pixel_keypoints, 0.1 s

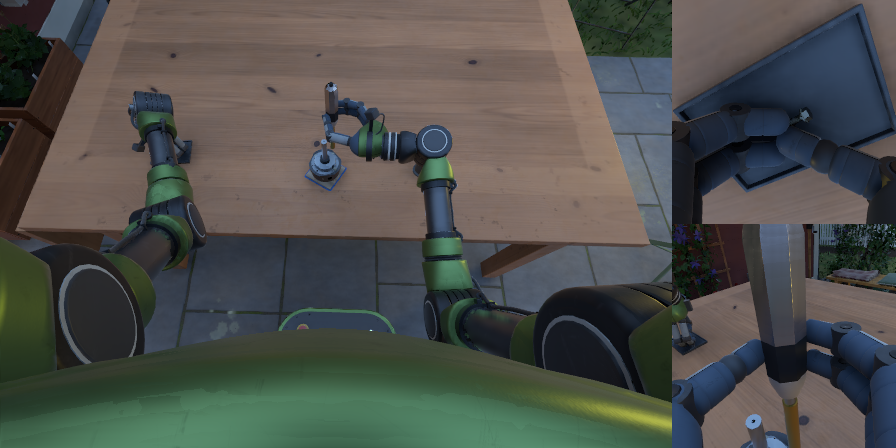R -6 -253 739, -69 -62 36, 71 -66 24, 22, tips 0 -19 144, 12 20 146, -12 20 145. L -485 -219 969, 0 36 93, -86 -47 18, 0, tips 0 4 127, 12 -6 129, -12 -5 129. Base. Camera 825, 0 -36 -93

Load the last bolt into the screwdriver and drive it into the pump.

R530365486487329488496318483t500524489i500480492m500480493 L319351495338387496343391496t500500501i500500500m500500500 B500500500
